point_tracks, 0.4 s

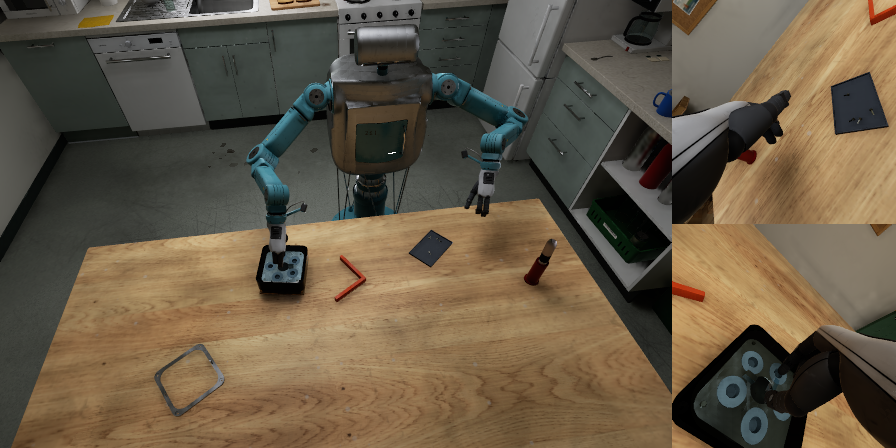R -181 117 1299, -1 66 75, -7 75 -66, 15, tips 15 26 124, 15 69 125, 6 44 74. L 505 -63 1381, 3 67 74, 14 -74 66, 0, tips 64 -96 79, 23 -80 105, 5 -84 111. Base. Camera 1902, -3 -67 -75
0: (277.2, 235.2, 1.209)
1: (281.7, 253.6, 1.311)
2: (280.0, 262.2, 1.288)
3: (0.015, 0.026, 0.124)
4: (0.015, 0.069, 0.125)
5: (0.006, 0.044, 0.074)
10: (485.5, 179.9, 1.292)
11: (476.5, 203.3, 1.388)
12: (477.1, 207.2, 1.374)
13: (0.064, -0.096, 0.079)
14: (0.023, -0.080, 0.105)
15: (0.005, -0.084, 0.111)
base: (0.000, 0.000, 0.000)

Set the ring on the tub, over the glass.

0: (275.5, 227.3, 1.183)
1: (280.2, 246.7, 1.285)
2: (278.4, 255.3, 1.262)
4: (0.015, 0.068, 0.125)
14: (0.023, -0.081, 0.105)
15: (0.005, -0.085, 0.111)
